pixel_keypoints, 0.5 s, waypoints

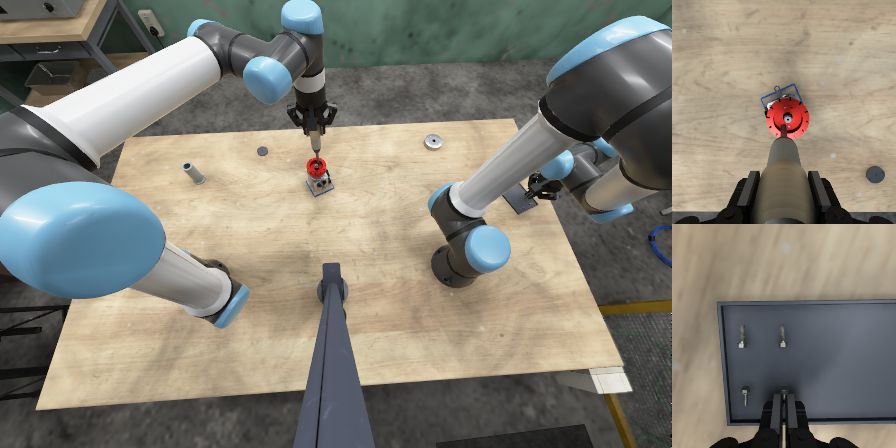R 739 -114 925, -1 38 92, -42 -84 34, 2. L -64 -281 718, 0 37 93, -100 6 -3, 37. Camera 839, 0 -38 -92

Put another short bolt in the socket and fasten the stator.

R721425492695454495693450491 L474305506470358505485357505
